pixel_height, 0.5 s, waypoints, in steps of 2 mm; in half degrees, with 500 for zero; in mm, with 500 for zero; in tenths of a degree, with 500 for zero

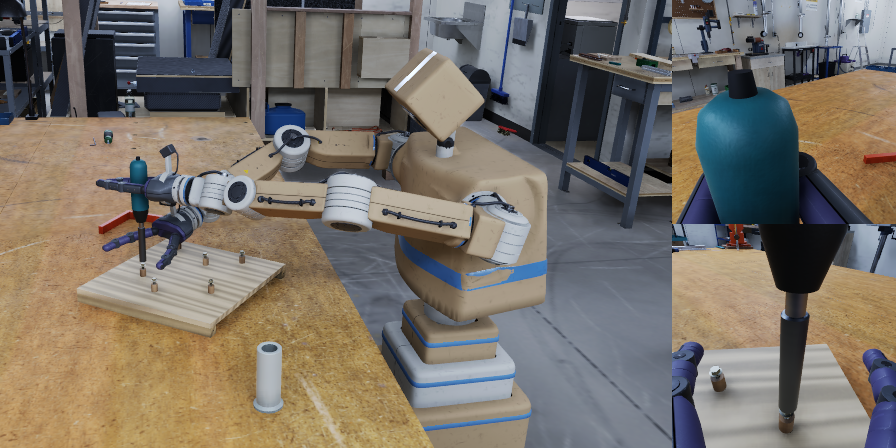R -379 595 1344, -50 21 -84, -86 0 51, 126, tips 0 -75 146, 0 74 147. L -422 454 1398, -93 3 37, 37 0 93, 0, tips 0 -22 143, 0 -30 157. Base. Camera 1440, 2 35 94, 100 -5 0

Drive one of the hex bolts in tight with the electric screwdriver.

R134254423t500501500i500500500 L116181492500500499500t500465466i500556482 B500500500
